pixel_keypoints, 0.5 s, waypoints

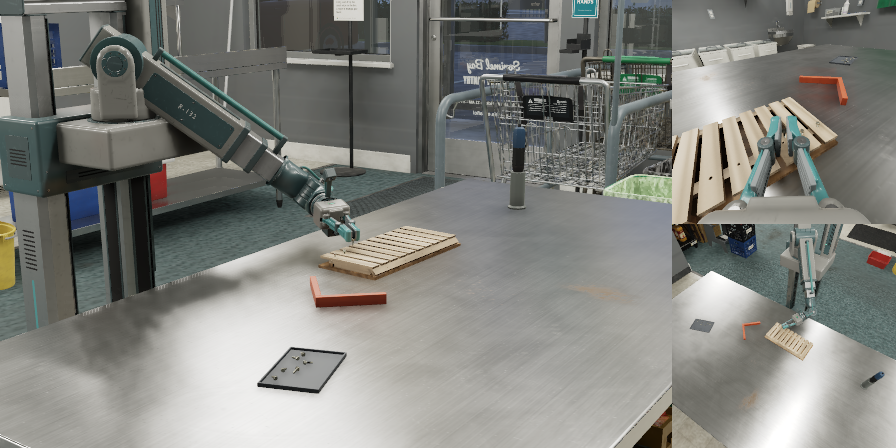R 32 21 2008, 39 39 -84, -92 13 -36, 6. Base. Camera 578, -1 -97 -25

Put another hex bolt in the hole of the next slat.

R494484502519515501510517502
